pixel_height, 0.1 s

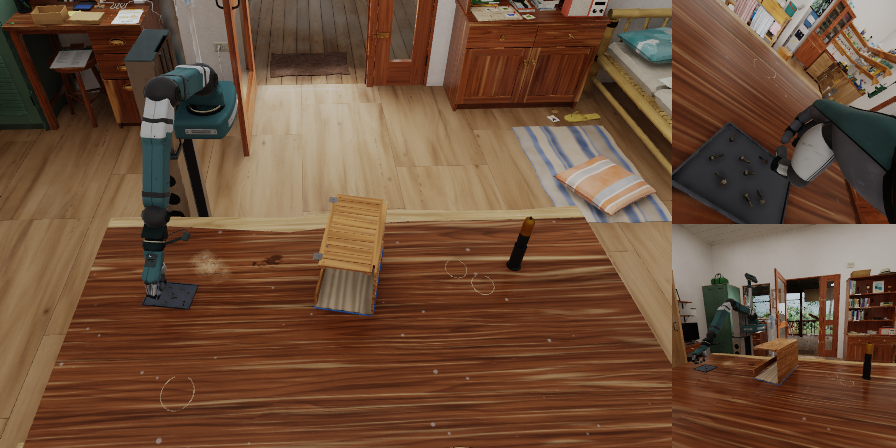R -518 1233 990, 0 99 -11, -12 -11 -99, 0, tips 17 36 106, 19 58 108, 6 44 74. Base. Camera 1282, 1 69 73, 100 -1 0

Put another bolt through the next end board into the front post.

R157295035501504498500t500500500i500500500m500500500 B500500500
